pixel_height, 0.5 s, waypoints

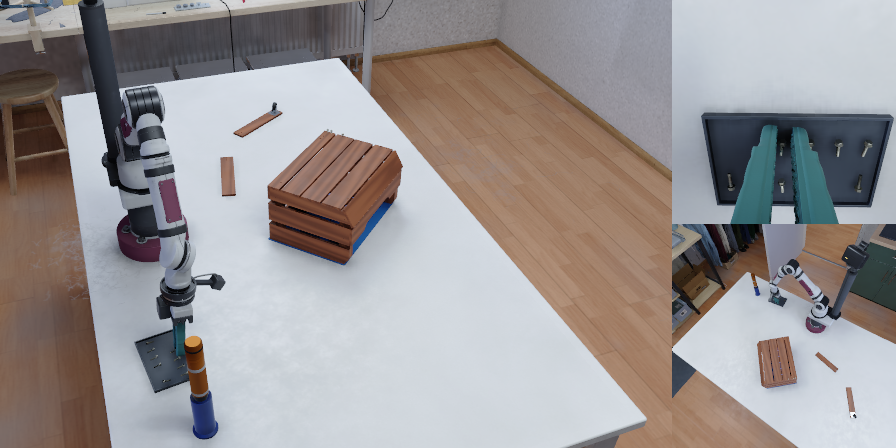R -306 1128 1044, -9 99 -4, 39 0 -92, 11. Camera 1144, 1 61 79, 100 -2 0

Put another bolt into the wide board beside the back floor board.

R178344020501500499489
